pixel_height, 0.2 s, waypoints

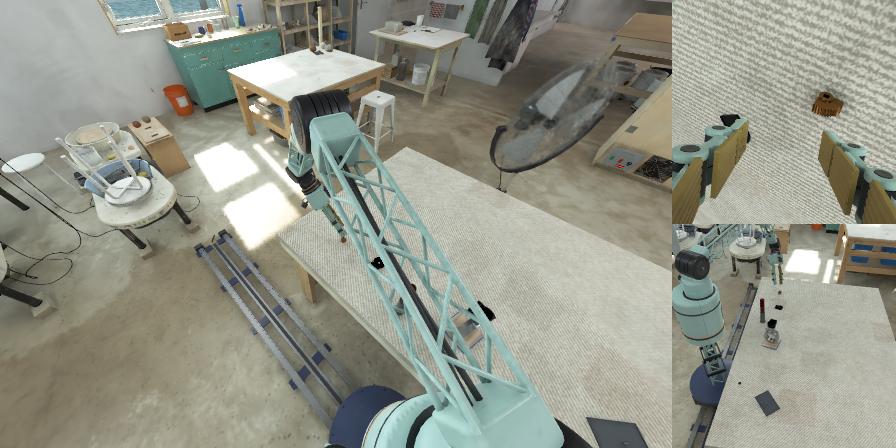R 23 885 718, 53 81 -26, -14 38 92, 77. Base. Head 12 50. Camera 1014, 0 77 64, 100 0 0

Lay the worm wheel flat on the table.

R338227120513498486504
